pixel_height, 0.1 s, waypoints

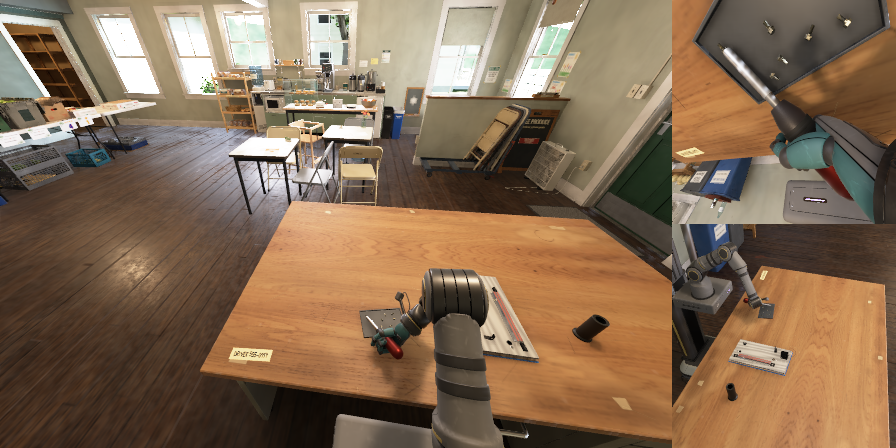R 102 670 311, -96 -3 -27, 5 95 -30, 0, tips 30 55 86, 16 29 60, 5 29 60. Base. Camera 733, 0 59 80, 100 0 0

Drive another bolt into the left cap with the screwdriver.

R368341062500502499500t498509493i501508483m500510487 B500501500
